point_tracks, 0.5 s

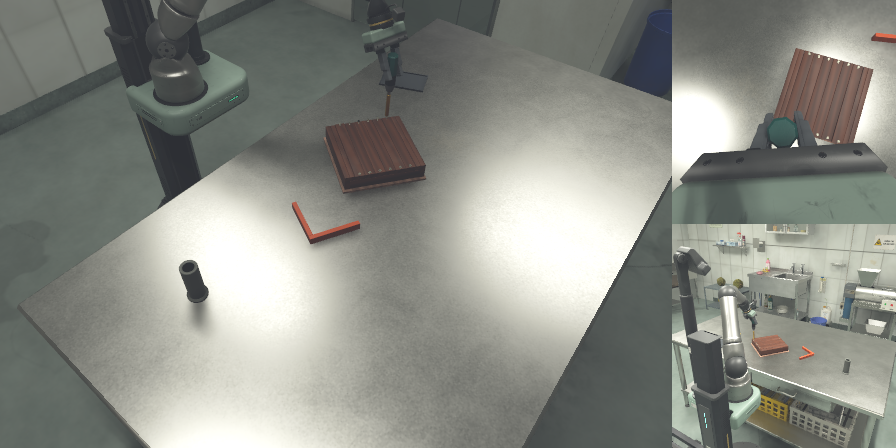R 154 -402 1331, 28 88 39, -81 43 -39, 28. Base. Camera 933, 0 -66 -75
0: (381.5, 26.6, 1.285)
1: (399.4, 70.0, 1.341)
2: (385.6, 75.7, 1.322)
base: (0.000, 0.000, 0.000)

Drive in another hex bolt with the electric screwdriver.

0: (380.9, 31.1, 1.294)
1: (394.6, 75.7, 1.344)
2: (389.0, 78.0, 1.337)
